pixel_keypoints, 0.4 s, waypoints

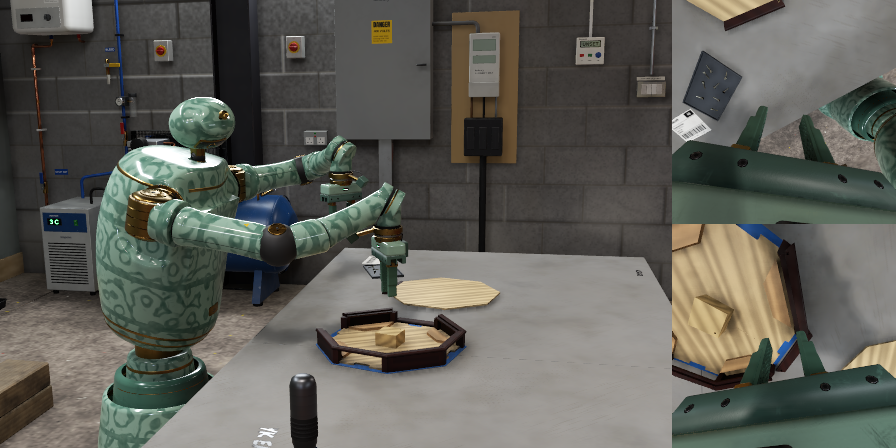R 125 154 1894, 3 98 20, -28 -18 94, 33. L 17 4 2277, 2 98 18, -85 11 -51, 44. Base. Camera 1373, -2 -98 -19

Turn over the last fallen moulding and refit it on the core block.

R552522500555600500548591500 L504438500 B536498501
